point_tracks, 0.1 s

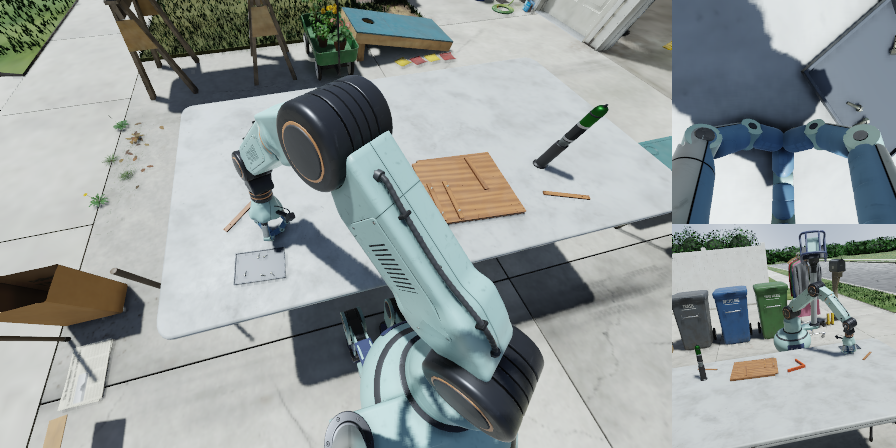R -200 36 712, 0 73 68, -85 36 -38, 0, tips 0 -9 133, 6 4 132, -8 3 132. Base. Head -14 62. Camera 650, 0 -47 -88
0: (263.8, 204.5, 0.630)
1: (275.2, 233.0, 0.716)
2: (269.0, 235.4, 0.709)
3: (0.000, -0.009, 0.133)
4: (0.006, 0.004, 0.132)
5: (-0.008, 0.003, 0.132)
base: (0.000, 0.000, 0.000)
head: (-0.245, 1.081)

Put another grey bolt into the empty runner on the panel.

0: (262.7, 206.4, 0.616)
1: (274.7, 232.9, 0.709)
2: (268.7, 235.4, 0.701)
3: (0.000, -0.004, 0.129)
4: (0.005, 0.002, 0.132)
5: (-0.003, 0.000, 0.129)
head: (-0.247, 1.079)
